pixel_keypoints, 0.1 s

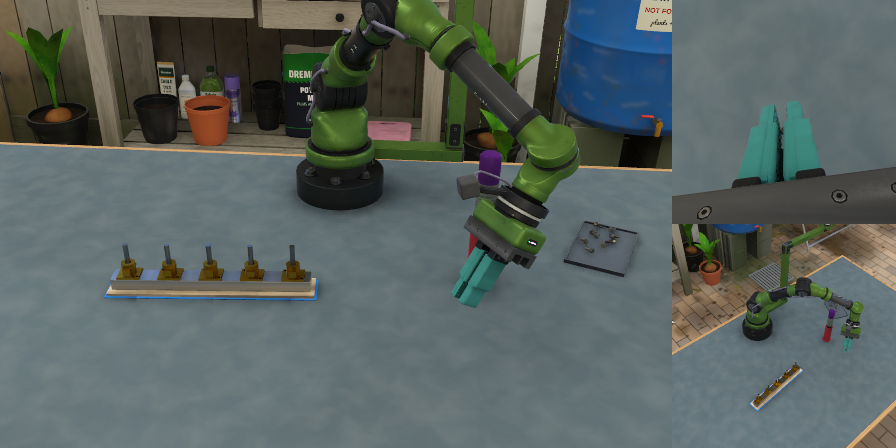R 178 94 1005, -47 86 22, -44 -45 78, 8. Camera 668, -1 -87 -50

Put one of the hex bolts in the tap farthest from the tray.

R646503488594615492588602487
